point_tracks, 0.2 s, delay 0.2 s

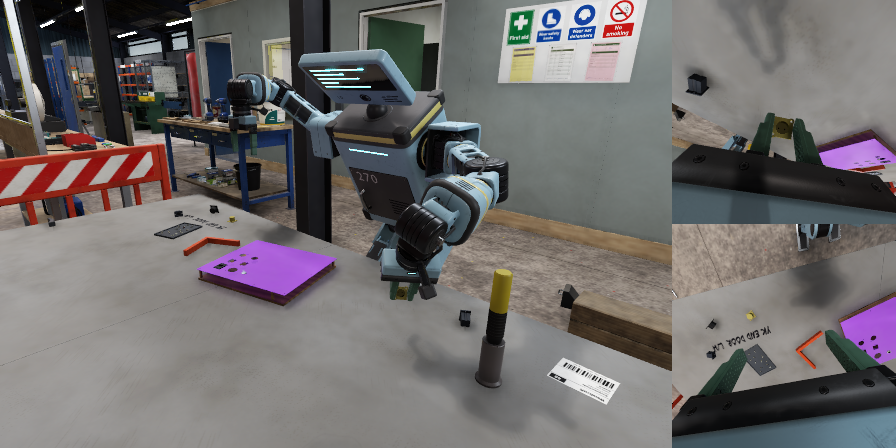R -331 -268 1472, 0 95 32, 70 23 -68, 110. L 141 150 875, -5 68 73, -100 -7 0, 27. Base. Camera 523, 0 -95 -32
0: (241.0, 114.6, 1.433)
1: (233.8, 147.1, 1.515)
2: (253.6, 150.8, 1.428)
10: (411.0, 258.1, 0.788)
11: (389.9, 291.9, 0.875)
12: (411.6, 293.4, 0.875)
base: (0.000, 0.000, 0.000)

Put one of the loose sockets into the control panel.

0: (240.6, 114.8, 1.434)
1: (233.5, 147.3, 1.516)
2: (253.3, 151.0, 1.428)
10: (410.4, 257.9, 0.788)
11: (395.6, 292.3, 0.876)
12: (404.9, 292.9, 0.876)
base: (0.009, -0.029, 0.000)
